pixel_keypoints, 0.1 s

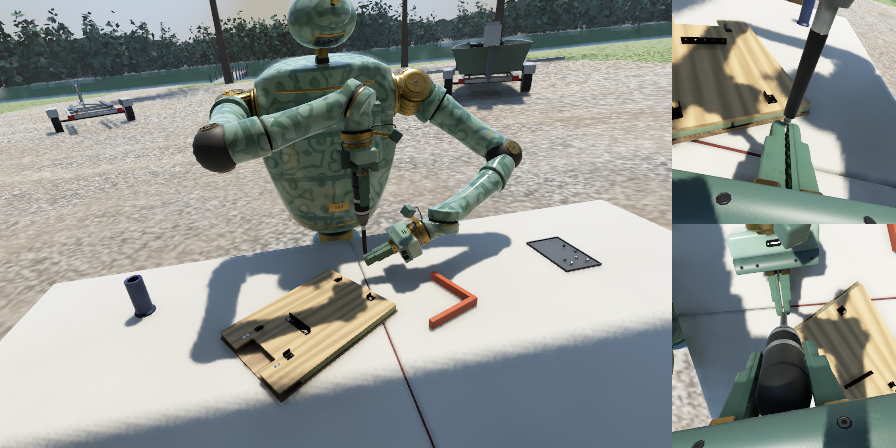R 57 -61 834, 9 90 43, 30 38 -87, 35. L 82 87 907, -88 47 2, -20 -42 89, 2. Base. Camera 534, -9 -90 -44

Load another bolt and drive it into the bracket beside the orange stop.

R520385501522459483524464519 L574517500531548496533553504 B500500500
